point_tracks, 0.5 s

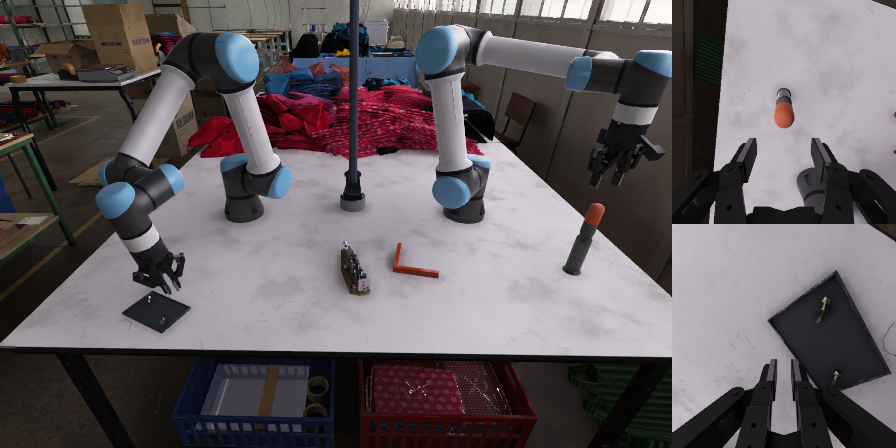R -436 159 948, 15 78 61, -87 39 -29, 16. L 697 -116 926, 1 86 52, -97 13 -19, 60. Camera 686, -1 -85 -52
0: (148.3, 250.1, 0.874)
1: (176.2, 280.5, 0.953)
2: (162.5, 286.5, 0.942)
10: (624.7, 132.0, 0.864)
11: (592.8, 179.7, 0.918)
12: (618.7, 176.4, 0.933)

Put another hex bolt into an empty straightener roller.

0: (126.7, 252.2, 0.868)
1: (149.3, 286.3, 0.942)
2: (134.4, 289.2, 0.933)
10: (624.8, 132.0, 0.864)
11: (592.9, 179.7, 0.918)
12: (618.8, 176.4, 0.934)
